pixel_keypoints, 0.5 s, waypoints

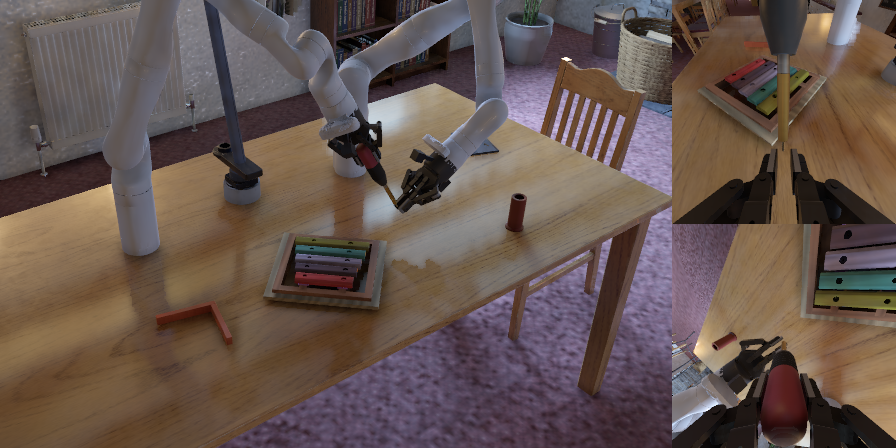R 71 -160 1818, 42 61 67, -91 25 34, 35. L 173 -54 1956, -70 71 2, -48 -49 73, 14. Camera 1126, 2 -83 -55

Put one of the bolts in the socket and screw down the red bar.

R503336467524396472516399464 L600424486563471486568479489
